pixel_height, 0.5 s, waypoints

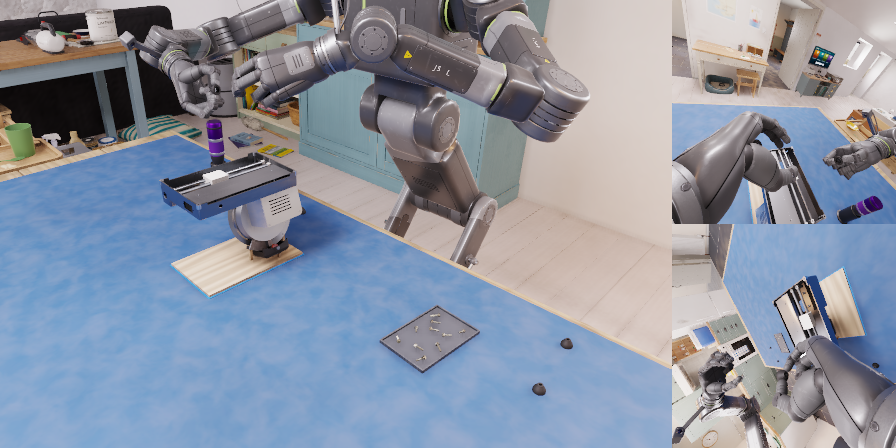R -220 284 1033, 85 -20 -49, -7 88 -48, 5, tips 18 33 106, 18 62 107, 6 45 64, -10 42 57, -22 41 52. L -135 241 909, -55 56 62, 77 4 64, 36, tips 15 -21 124, 23 -72 125, 7 -72 125, -10 -40 66, -22 -39 59. Base. Camera 621, 0 49 87, 100 0 0

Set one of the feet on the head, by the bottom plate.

R237082371517522455495t500504499i501497499m500500500r500500500l500500500 L257072399513501513501t500500500i500500500m500500500r500500500l500500500 B500500500
